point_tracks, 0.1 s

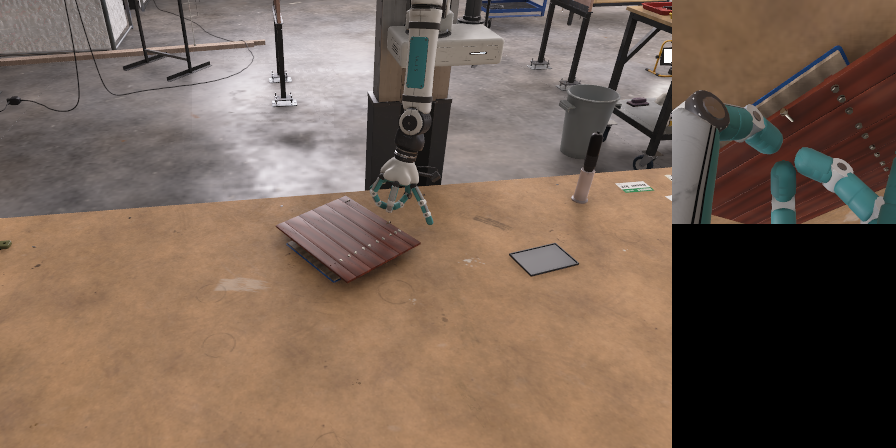R 149 -39 1467, -22 89 39, -75 11 -66, 15, tips 0 -16 132, 113 -36 129, 10 13 133, -9 12 132, -113 -37 129. Base. Camera 864, 0 -83 -56
0: (400.4, 168.3, 1.420)
1: (393.2, 208.3, 1.478)
2: (384.5, 209.4, 1.455)
3: (0.000, -0.016, 0.132)
4: (0.113, -0.036, 0.129)
5: (0.010, 0.013, 0.133)
6: (-0.009, 0.012, 0.132)
7: (-0.113, -0.037, 0.129)
base: (0.000, 0.000, 0.000)

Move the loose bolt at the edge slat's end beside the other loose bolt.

0: (400.3, 167.4, 1.420)
1: (395.2, 206.9, 1.482)
2: (386.3, 208.7, 1.460)
4: (0.114, -0.037, 0.129)
5: (0.010, 0.012, 0.132)
6: (-0.010, 0.013, 0.132)
